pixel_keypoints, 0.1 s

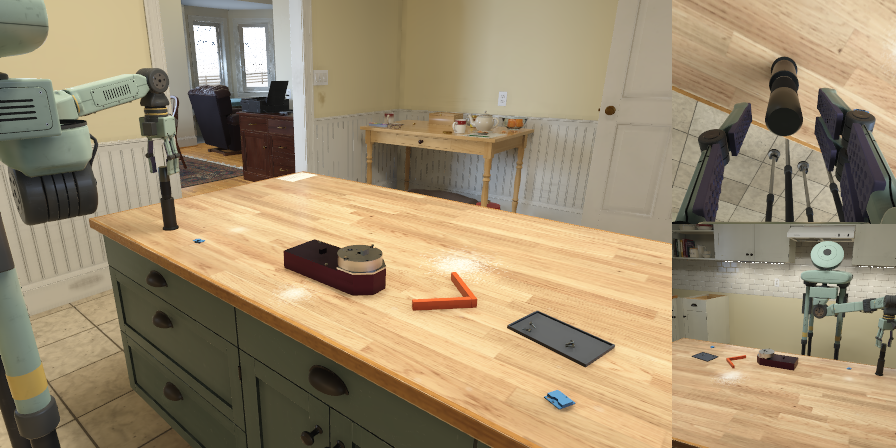R -513 -167 1362, 0 95 32, 96 9 -27, 56. Base. Camera 1222, -1 -95 -32

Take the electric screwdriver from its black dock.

R323361504317421504339423504
